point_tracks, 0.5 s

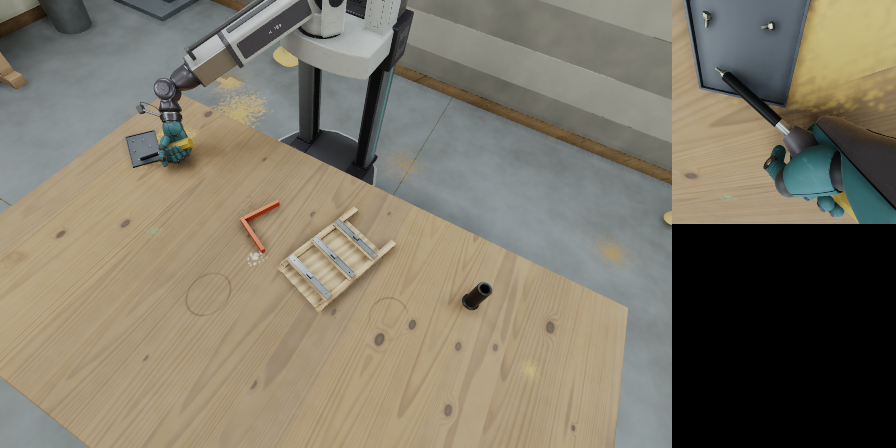R -533 -189 1141, -1 89 -45, 11 45 89, 0, tips 36 64 102, 19 31 73, 6 29 74, -8 26 68, -20 27 69. Base. Camera 943, 7 -54 -84
0: (174.7, 133.9, 1.195)
1: (165.3, 161.6, 1.132)
2: (168.6, 165.3, 1.150)
3: (0.036, 0.064, 0.102)
4: (0.019, 0.031, 0.073)
5: (0.006, 0.029, 0.074)
6: (-0.008, 0.026, 0.068)
7: (-0.020, 0.027, 0.069)
base: (0.000, 0.000, 0.000)

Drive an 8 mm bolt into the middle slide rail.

0: (171.7, 133.6, 1.193)
1: (162.1, 161.5, 1.131)
2: (165.5, 165.2, 1.149)
3: (0.034, 0.066, 0.102)
4: (0.019, 0.030, 0.065)
5: (0.006, 0.029, 0.073)
6: (-0.008, 0.029, 0.055)
7: (-0.017, 0.027, 0.051)
